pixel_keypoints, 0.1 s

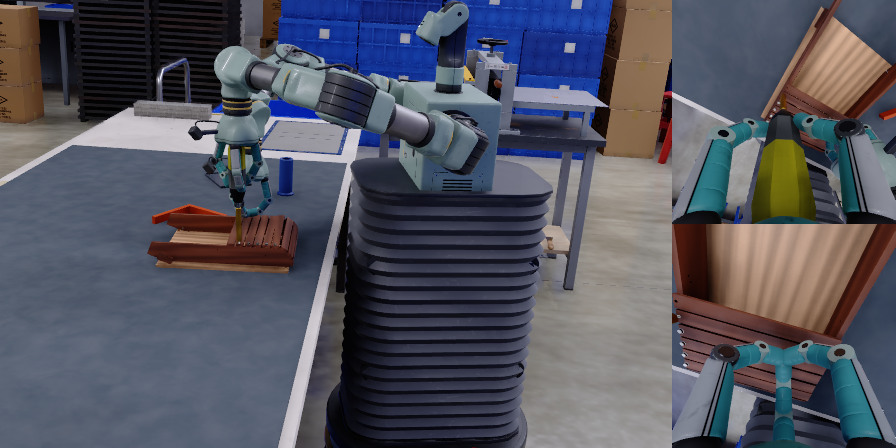R -206 -17 1775, -5 97 23, 26 -21 94, 0, tips 0 -6 132, 5 3 132, -6 3 131. L -207 -84 1608, -5 94 33, -86 -21 47, 27, tips 0 20 144, 10 -19 143, -22 1 144. Base. Camera 652, 5 -94 -33

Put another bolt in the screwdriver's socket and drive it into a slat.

R412411500t500507495i490495492m510495493 L401352499395434497407438501t502481490i480524482m521502491 B500500500
